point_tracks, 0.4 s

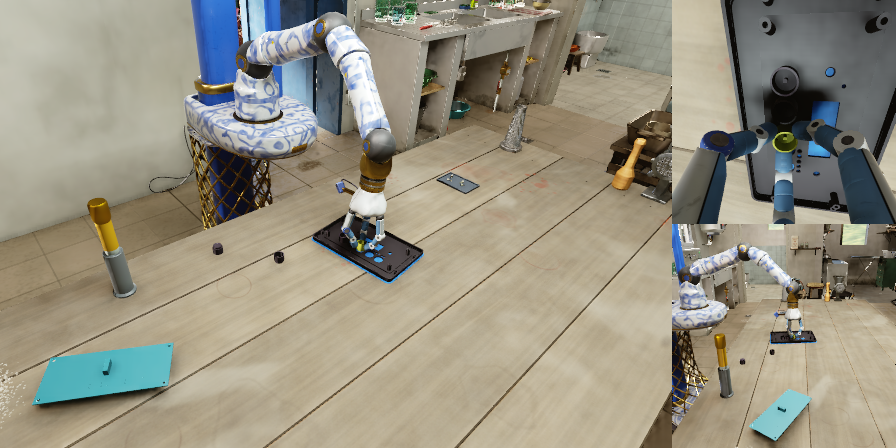R 63 45 1085, -13 87 48, 94 -5 35, 19, tips 0 -16 146, 16 9 146, -17 9 146. Base. Camera 679, 4 -82 -57
0: (368.5, 197.9, 1.027)
1: (353.1, 241.4, 1.078)
2: (367.6, 240.4, 1.092)
3: (0.000, -0.016, 0.146)
4: (0.016, 0.009, 0.146)
5: (-0.017, 0.009, 0.146)
base: (0.000, 0.000, 0.000)

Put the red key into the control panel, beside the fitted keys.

0: (368.7, 197.8, 1.030)
1: (356.2, 241.1, 1.083)
2: (365.1, 240.4, 1.092)
3: (-0.001, -0.008, 0.143)
4: (0.005, 0.004, 0.141)
5: (-0.006, 0.002, 0.140)
